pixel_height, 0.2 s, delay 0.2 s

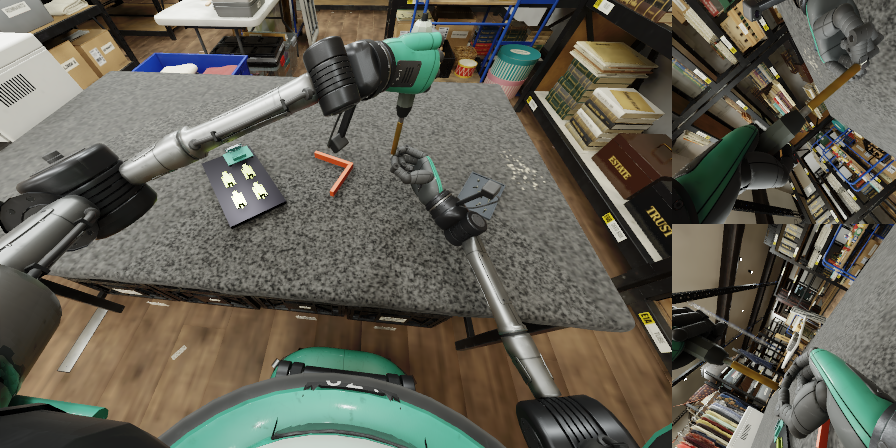R 112 346 407, -93 -25 26, 27 -3 96, 0, tips 18 41 106, 19 53 107, 7 45 63, -10 43 56, -22 41 51. L 125 178 466, 17 7 98, -97 -16 18, 0, tips 34 -64 103, 20 -39 66, 5 -38 67, -9 -33 63, -21 -31 61. Base. Camera 508, -1 83 55, 100 1 0

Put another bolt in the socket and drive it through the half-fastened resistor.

R388156162500505500500t501504499i500496498m500500500r500500501l501500500 L409056330499500500500t500499499i501492491m500493492r499493489l499492487 B500500500
